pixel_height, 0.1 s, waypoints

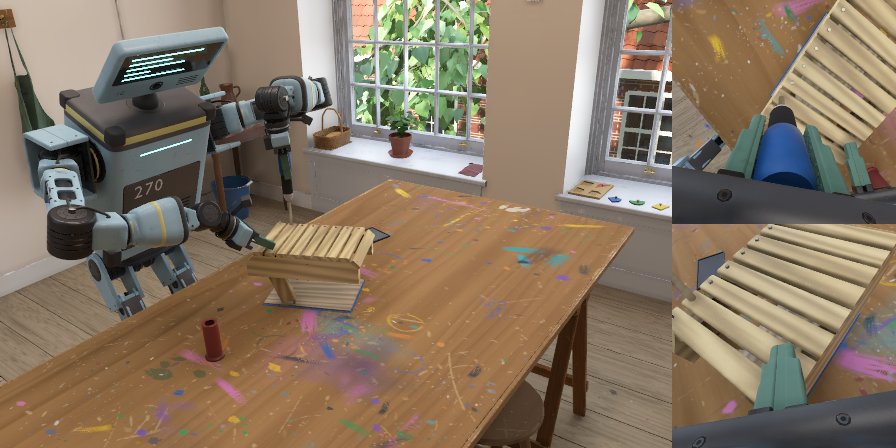R -215 681 1435, 69 60 40, 50 0 -86, 0. L -166 534 1591, 11 99 2, 12 0 -99, 36. Base. Camera 868, -2 40 92, 100 6 0

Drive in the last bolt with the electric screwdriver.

R269243188500500500501 L286169342500500500490 B500500500
